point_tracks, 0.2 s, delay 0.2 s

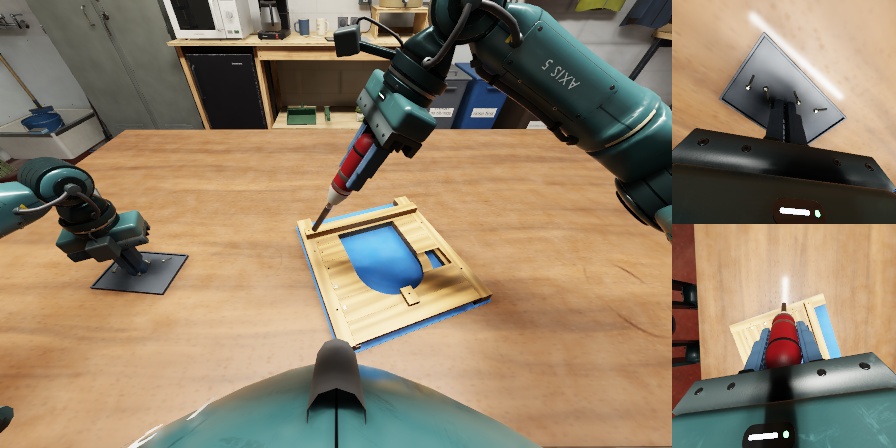R 24 -75 363, -47 64 61, -21 -75 63, 34. L -403 88 506, -1 72 70, 91 -28 30, 4. Base. Head 0 44. Camera 430, 0 -72 -69
0: (403.8, 92.4, 0.290)
1: (356.2, 183.5, 0.346)
2: (347.0, 160.3, 0.380)
10: (97.5, 224.6, 0.422)
11: (143.3, 264.6, 0.509)
12: (129.6, 268.6, 0.502)
base: (0.000, 0.000, 0.000)
head: (0.001, 0.767)

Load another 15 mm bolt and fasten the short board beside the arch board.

0: (408.5, 89.6, 0.292)
1: (354.4, 171.5, 0.358)
2: (351.1, 162.9, 0.370)
10: (97.6, 226.1, 0.422)
11: (142.0, 266.6, 0.508)
12: (130.6, 269.9, 0.502)
